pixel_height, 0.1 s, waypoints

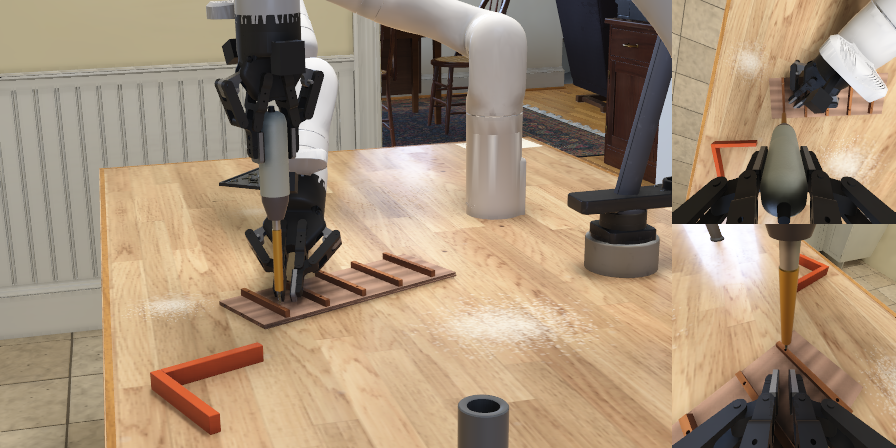R -73 418 1232, -9 68 -73, -99 0 12, 10. L -81 224 1181, 0 100 0, 84 0 55, 36. Camera 450, -1 27 96, 100 3 0

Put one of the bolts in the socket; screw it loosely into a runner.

R288284028500500499500 L272139227500500500490
